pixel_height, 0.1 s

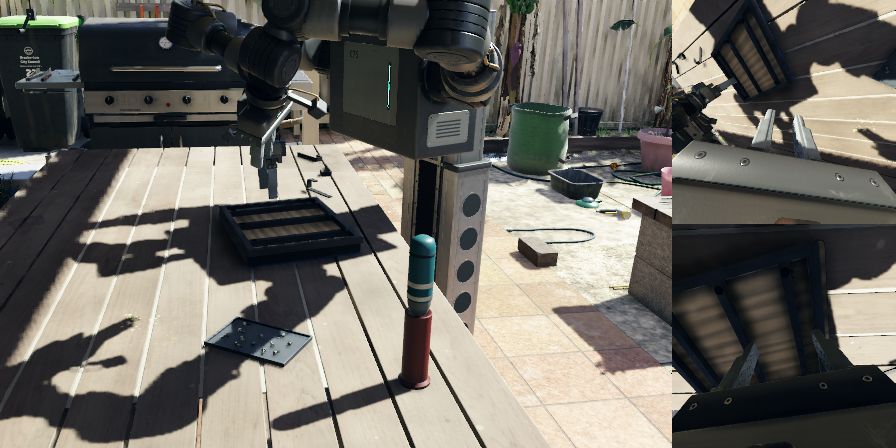R -154 449 1475, 4 100 1, -35 1 94, 76. L -126 276 1109, -14 85 50, -39 42 -82, 26. Base. Camera 543, 1 34 94, 100 -2 0

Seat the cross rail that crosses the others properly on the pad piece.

R264184095499500504500 L261154268500500500500 B500500500
